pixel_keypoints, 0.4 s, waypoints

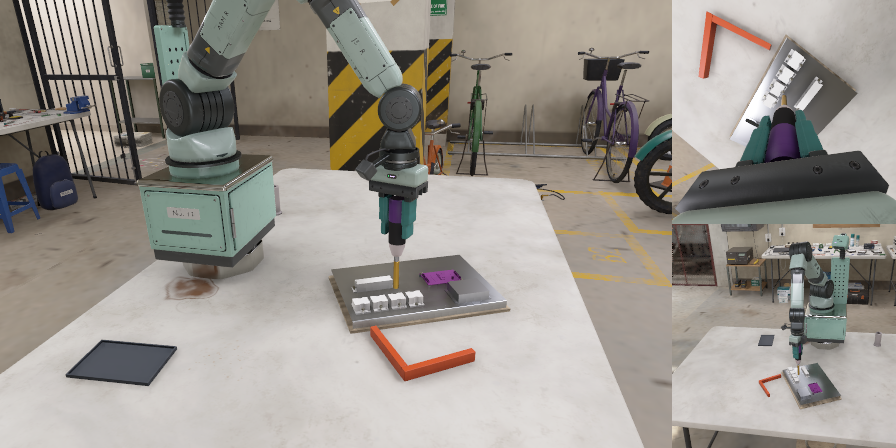R 114 8 877, 2 93 38, -82 -19 53, 33. Camera 1271, -2 -93 -37

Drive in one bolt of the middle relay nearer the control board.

R560414497563509507553506488
